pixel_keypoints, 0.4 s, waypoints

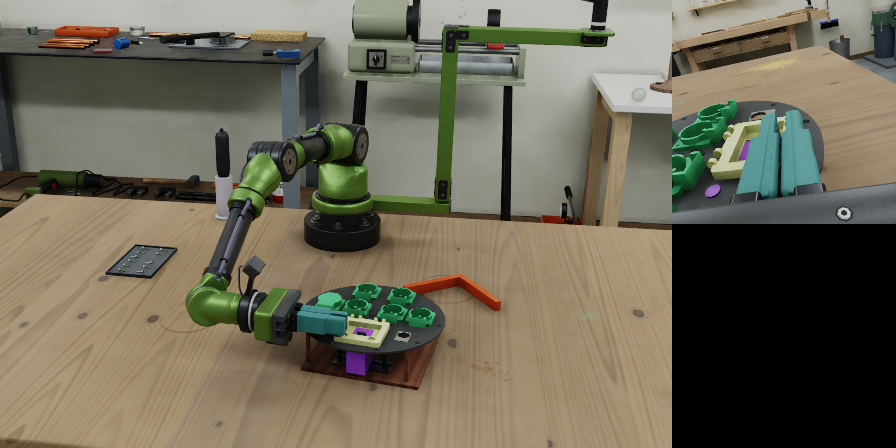R 4 153 1307, 97 11 -22, -24 36 -90, 6. Camera 1466, 1 -93 -36

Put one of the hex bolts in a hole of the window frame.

R428633501504644499500654503
